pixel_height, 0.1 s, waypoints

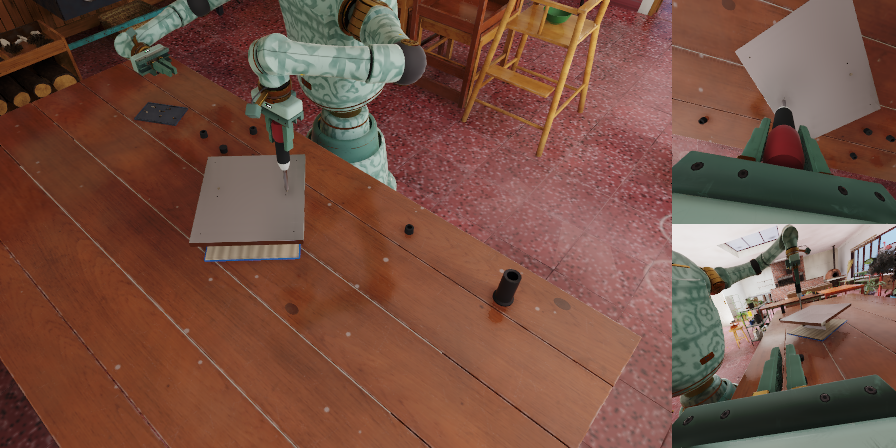R -507 795 1349, 76 4 -64, -64 0 -77, 8. L -131 707 898, 0 100 0, -76 0 65, 38. Base. Camera 972, -1 74 67, 100 1 0

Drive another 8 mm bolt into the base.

R170070177500500500501 L280139267500499500462
